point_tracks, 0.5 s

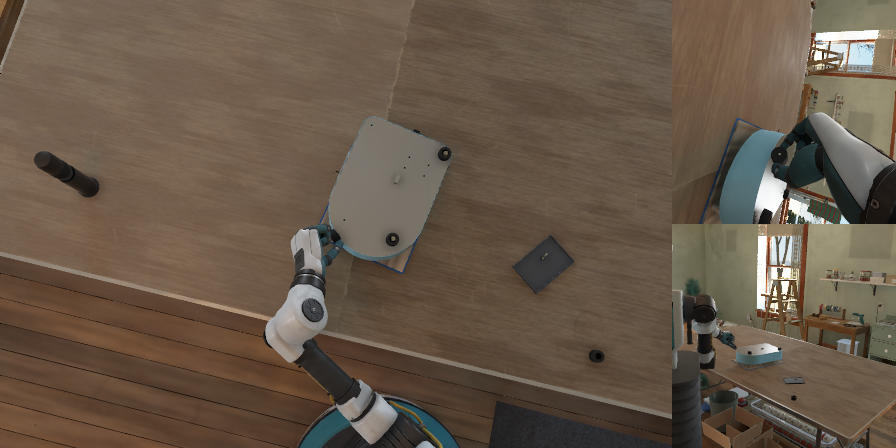R -8 28 1166, 62 -31 72, -59 -79 16, 12, tips 15 28 125, 15 65 125, 7 45 64, -10 42 57, -22 41 52. Base. Camera 1259, 0 -19 -98
0: (291.2, 257.7, 1.079)
1: (335.5, 242.9, 1.163)
2: (326.3, 230.5, 1.168)
3: (0.015, 0.028, 0.125)
4: (0.015, 0.065, 0.125)
5: (0.007, 0.045, 0.064)
6: (-0.010, 0.042, 0.057)
7: (-0.022, 0.041, 0.052)
base: (0.000, 0.000, 0.000)

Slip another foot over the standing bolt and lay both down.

0: (306.1, 246.5, 1.081)
1: (347.6, 229.9, 1.166)
2: (341.8, 222.1, 1.169)
3: (0.016, 0.035, 0.123)
4: (0.016, 0.060, 0.124)
6: (-0.011, 0.042, 0.058)
7: (-0.021, 0.041, 0.052)
